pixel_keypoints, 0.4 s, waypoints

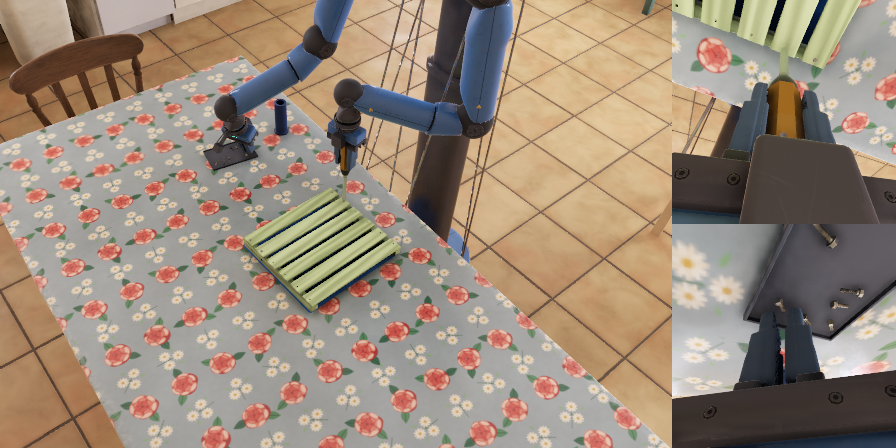R -274 -239 2092, 14 38 91, -90 -34 28, 10. L 26 -170 1812, -2 68 74, -78 -48 41, 29. Base. Camera 1414, 2 -68 -74

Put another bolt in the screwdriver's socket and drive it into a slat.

R401358502418390501407384502 L510355501505403497512408504 B500500500
